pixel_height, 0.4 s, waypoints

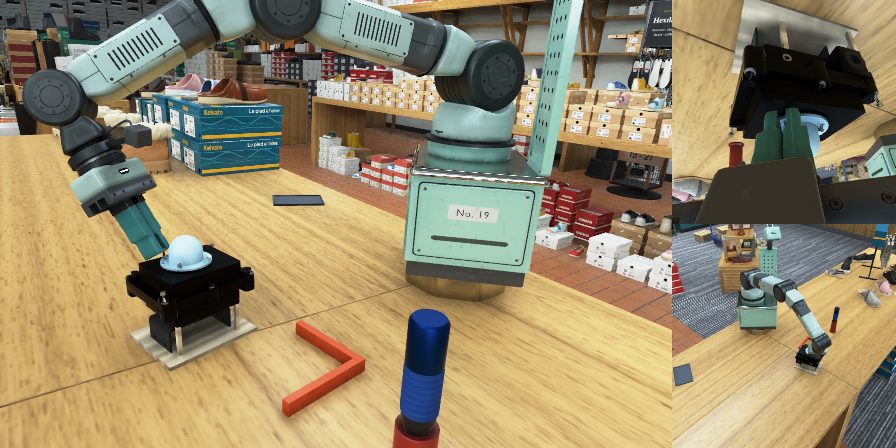R -245 250 609, 51 85 -13, 22 1 97, 6. Camera 389, 1 32 95, 100 -4 0

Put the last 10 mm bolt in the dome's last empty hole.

R153248135500500500497
